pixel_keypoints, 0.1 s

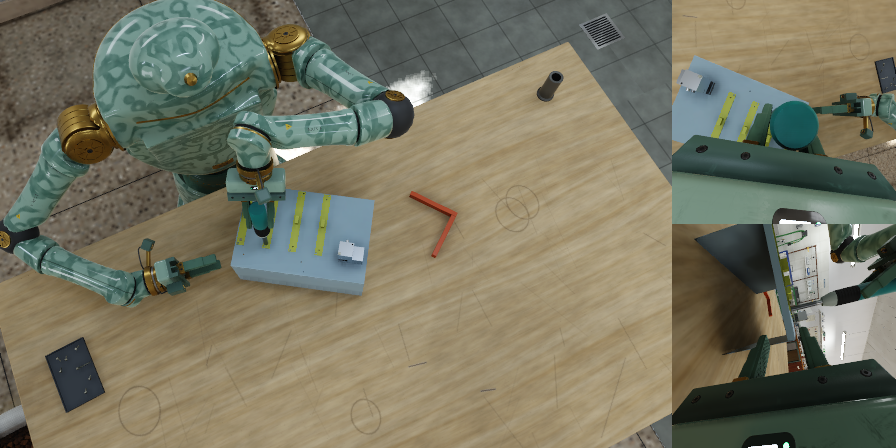R -286 90 1303, 95 -28 10, 0 -31 -95, 42. L -157 -5 1153, -2 74 67, -100 1 -5, 33. Base. Camera 1384, 0 -32 -95

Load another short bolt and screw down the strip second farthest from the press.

R328578501 L419426501418495502428494501 B500500500
